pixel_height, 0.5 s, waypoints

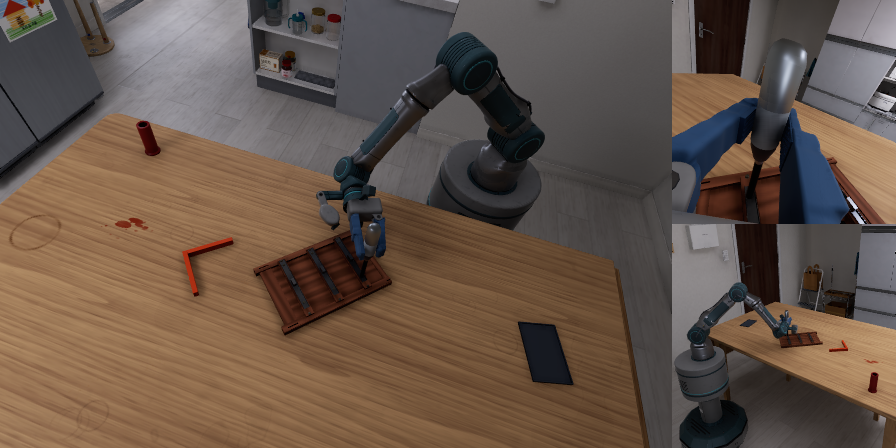R 130 728 487, 9 4 -99, -100 1 -9, 29. Base. Camera 887, 7 79 61, 100 -9 0

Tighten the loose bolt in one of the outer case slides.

R363252156499500500472 B500500500
